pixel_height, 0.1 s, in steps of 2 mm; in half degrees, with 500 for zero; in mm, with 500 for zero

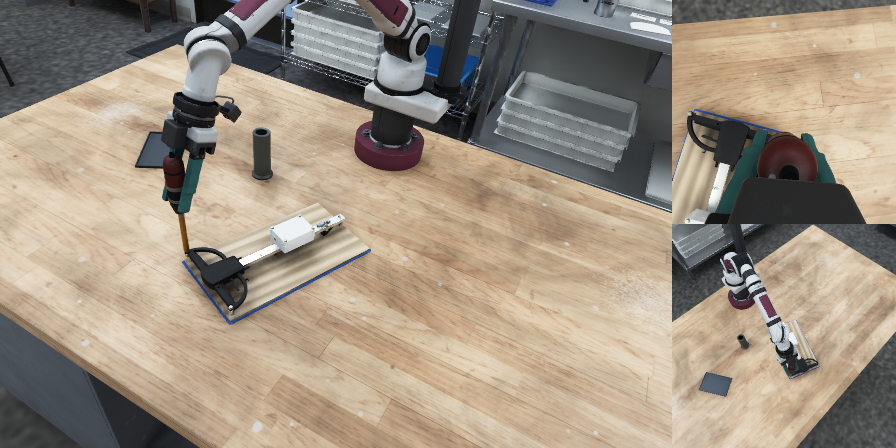R -223 535 655, -24 93 -27, -75 0 66, 32. Camera 1448, 5 66 75, 100 -8 0

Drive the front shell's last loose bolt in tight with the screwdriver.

R176200455500500500490
